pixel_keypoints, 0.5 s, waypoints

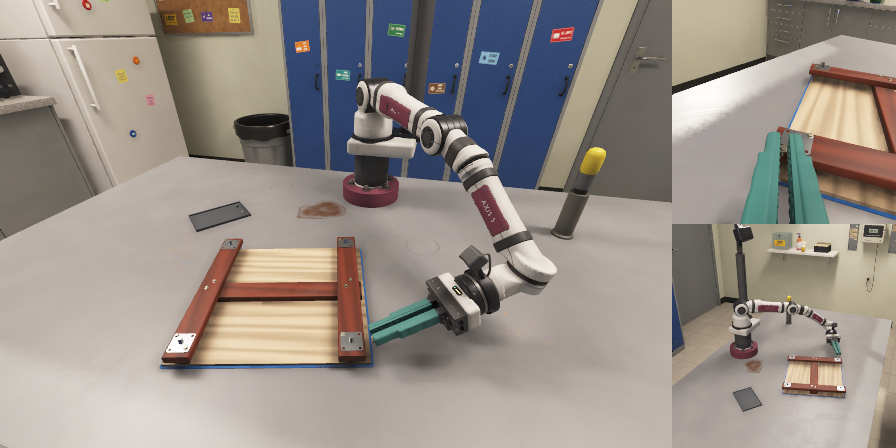R 64 160 458, -93 37 -5, -24 -50 83, 6. Camera 434, -2 -85 -52

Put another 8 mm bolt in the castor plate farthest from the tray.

R604621494531676500527659489
